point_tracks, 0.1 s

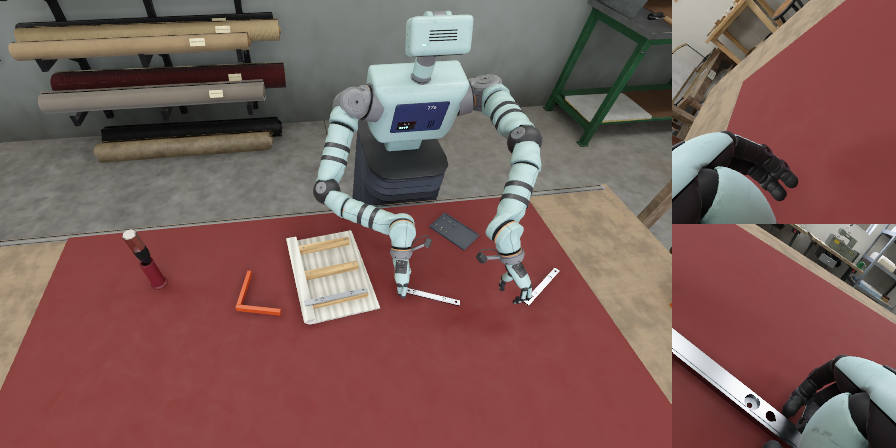R 215 208 1133, 19 71 68, -27 70 -66, 14, tips 14 20 90, 14 57 91, 5 36 62. L 496 199 1040, -1 67 74, -64 -58 51, 33, tips 13 -16 105, 20 -62 105, 5 -62 105. Base. Camera 981, 1 -66 -75
0: (401.7, 265.3, 1.052)
1: (404.9, 285.4, 1.144)
2: (403.3, 294.3, 1.121)
3: (0.014, 0.020, 0.090)
4: (0.014, 0.057, 0.091)
5: (0.005, 0.036, 0.062)
10: (525.4, 268.5, 0.950)
11: (500.7, 286.4, 1.053)
12: (517.1, 299.0, 1.026)
13: (0.013, -0.016, 0.105)
14: (0.020, -0.062, 0.105)
15: (0.005, -0.062, 0.105)
base: (0.000, 0.000, 0.000)

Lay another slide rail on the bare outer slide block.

0: (401.5, 266.1, 1.054)
1: (404.4, 287.4, 1.143)
2: (403.3, 293.9, 1.126)
3: (0.015, 0.028, 0.088)
4: (0.015, 0.051, 0.089)
5: (0.005, 0.036, 0.059)
10: (525.5, 268.9, 0.950)
11: (500.7, 286.7, 1.053)
12: (517.1, 299.3, 1.026)
